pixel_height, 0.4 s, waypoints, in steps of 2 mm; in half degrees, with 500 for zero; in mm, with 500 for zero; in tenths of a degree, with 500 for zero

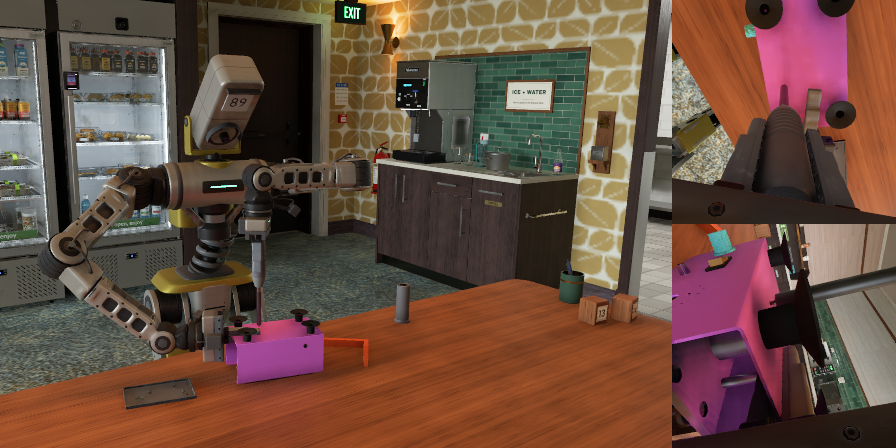R -181 548 1398, 99 0 16, 0 -100 0, 1. L -177 392 1444, -1 100 1, 0 1 -100, 32. Base. Camera 1411, 0 20 98, 100 -2 0

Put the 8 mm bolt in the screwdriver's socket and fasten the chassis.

R254333431500500500499 L257266507500500500490
